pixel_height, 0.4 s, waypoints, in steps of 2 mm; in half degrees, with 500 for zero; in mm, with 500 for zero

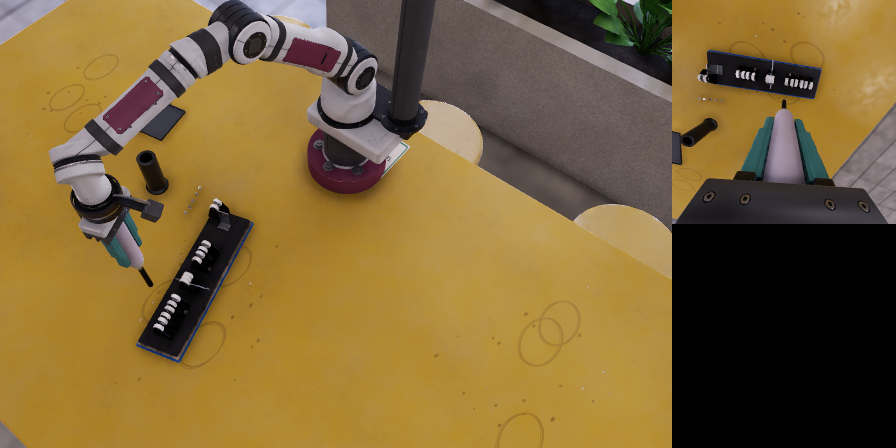R -336 910 501, 0 100 1, -30 1 -95, 29. Camera 1875, 0 85 52, 100 0 0

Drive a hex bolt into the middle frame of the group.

R139279469499508500471
